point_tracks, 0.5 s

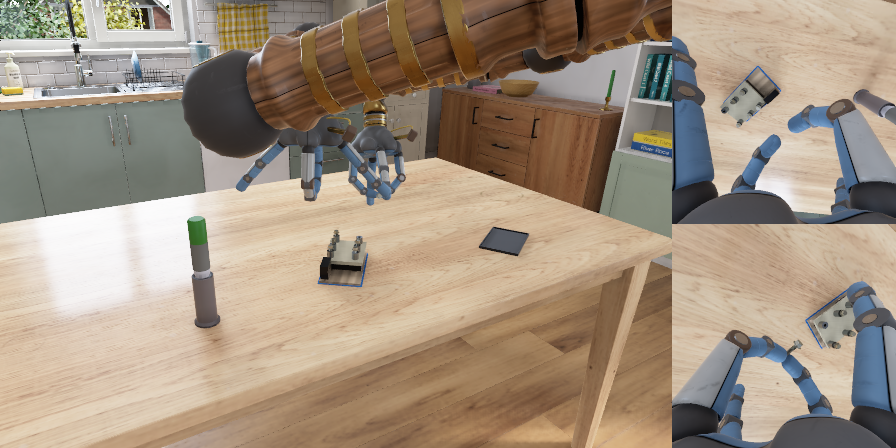R 106 -67 1250, 3 100 -1, -100 3 -9, 0, tips 0 -8 162, 117 0 177, 0 9 162, -115 0 177. L -45 -56 982, 0 93 38, -9 38 -92, 21, tips 0 21 163, 144 0 160, 0 -20 163, -146 0 157. Base. Camera 524, 0 -93 -38
0: (375.0, 149.7, 1.252)
1: (380.5, 196.5, 1.251)
2: (372.8, 196.7, 1.250)
3: (0.000, -0.008, 0.162)
4: (0.117, 0.000, 0.177)
5: (0.000, 0.009, 0.162)
6: (-0.115, 0.000, 0.177)
10: (311.4, 135.7, 0.937)
11: (311.0, 198.5, 0.963)
12: (313.8, 191.8, 1.001)
13: (0.000, 0.021, 0.163)
14: (0.144, 0.000, 0.160)
15: (0.000, -0.020, 0.163)
16: (-0.146, 0.000, 0.157)
base: (0.000, 0.000, 0.000)

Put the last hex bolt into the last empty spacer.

0: (402.9, 139.3, 1.290)
1: (394.3, 176.3, 1.235)
2: (386.7, 175.3, 1.242)
3: (0.000, -0.005, 0.160)
5: (0.000, 0.003, 0.158)
10: (347.2, 107.9, 1.013)
11: (345.5, 166.9, 1.039)
12: (346.8, 161.8, 1.078)
13: (0.000, 0.020, 0.163)
14: (0.146, 0.000, 0.157)
